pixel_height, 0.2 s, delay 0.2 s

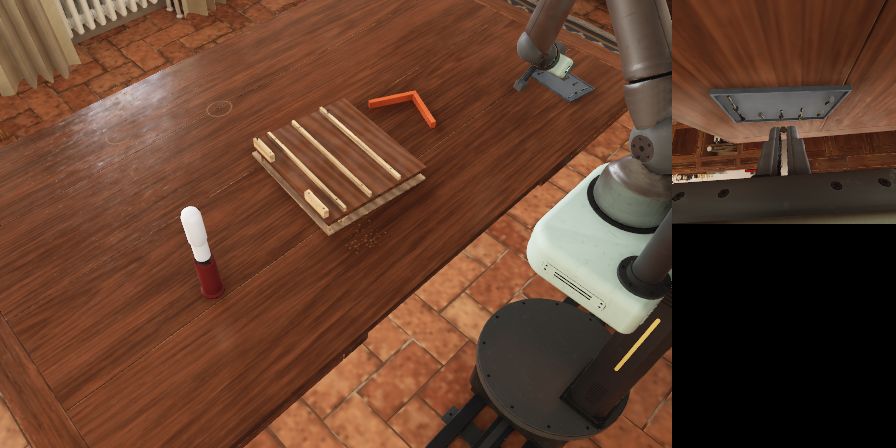R 588 909 1272, 58 65 49, -65 1 76, 6. Base. Camera 963, 0 77 63, 100 0 0

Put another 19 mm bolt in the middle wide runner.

R555067061499500503494 B500500500
